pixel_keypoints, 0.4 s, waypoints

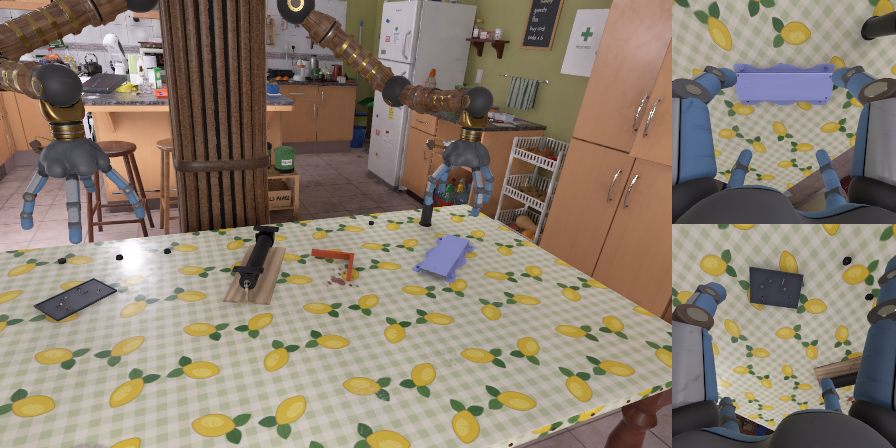R -561 -16 931, -6 91 42, 92 -11 37, 195, tips 0 -110 179, 146 0 158, 0 109 179, -146 0 158. L 367 -77 1249, -7 91 42, -26 -42 87, 171, tips 0 96 179, 95 0 179, 0 -95 179, -95 0 179. Base. Camera 1394, 6 -91 -42

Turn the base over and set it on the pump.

R240411499194496500303480500t500500500i500500500m500500500r500500500 L621447528601485518627520538t500490500i486500500m500514500r514500500 B500501499
